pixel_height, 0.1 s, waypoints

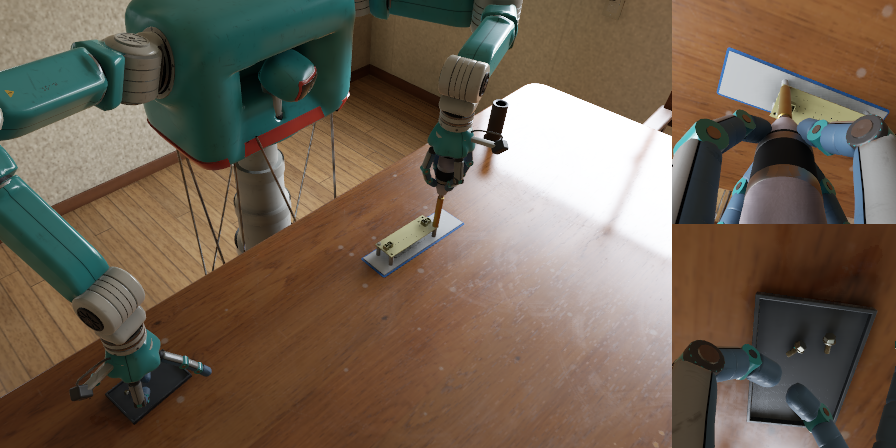R -297 790 480, 0 100 0, -22 0 98, 10, tips 0 -12 111, 96 0 109, 0 12 111, -96 0 108. L 212 662 855, -2 100 1, 29 1 -96, 26, tips 0 21 121, 20 0 122, 0 -19 122, -19 0 122. Base. Camera 816, 0 67 74, 100 -1 0

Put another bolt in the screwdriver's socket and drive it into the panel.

R145386027501501500500t500500500i499500500m500500500r500500500 L451174150481500519485t500475485i458506461m500537468r541508463 B500500500
